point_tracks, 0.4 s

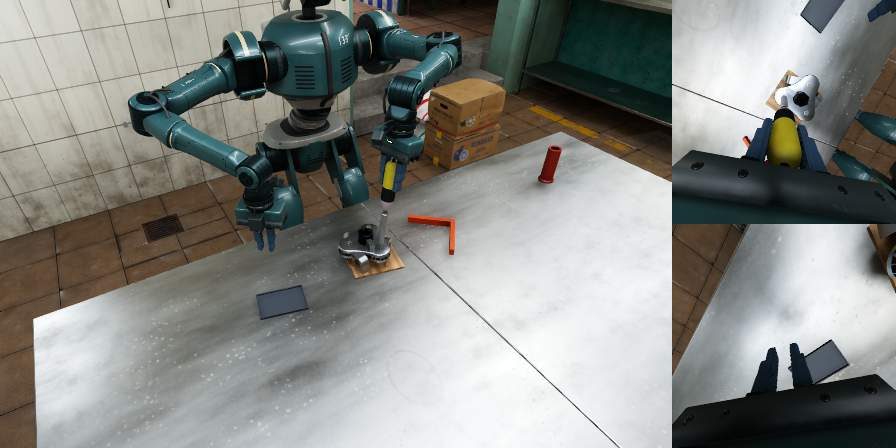R -171 51 1098, 3 79 61, 98 9 -16, 17. L 125 -95 1032, -8 84 54, -63 -47 62, 33. Base. Camera 806, -3 -79 -62
0: (259.0, 204.1, 1.024)
1: (258.0, 243.2, 1.101)
2: (272.7, 244.7, 1.095)
10: (397.6, 132.4, 0.967)
11: (381.5, 177.1, 1.048)
12: (397.5, 186.4, 1.015)
base: (0.000, 0.000, 0.000)

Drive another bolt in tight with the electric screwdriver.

0: (259.0, 204.0, 1.024)
1: (258.0, 243.1, 1.101)
2: (272.7, 244.6, 1.095)
10: (396.9, 134.5, 0.969)
11: (385.7, 181.8, 1.040)
12: (391.8, 185.3, 1.028)
